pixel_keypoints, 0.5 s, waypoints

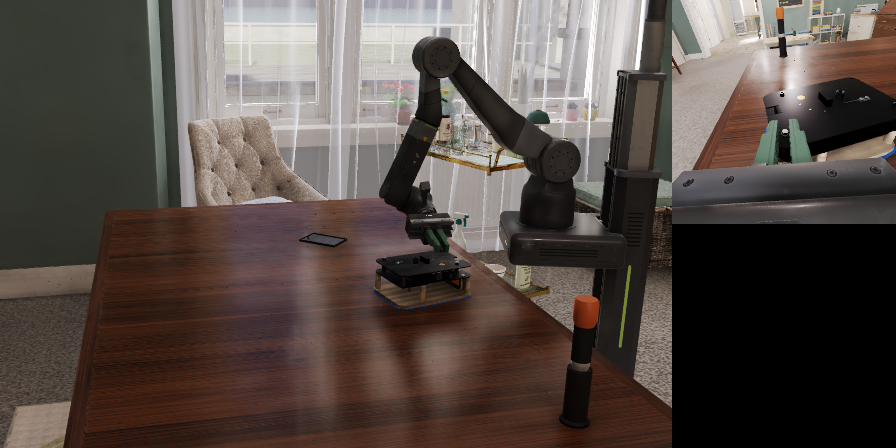R 253 54 1843, 20 51 -84, -98 5 -20, 11. Base. Camera 1403, 1 -96 -27

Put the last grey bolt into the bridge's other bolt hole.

R588486499609523499596524499
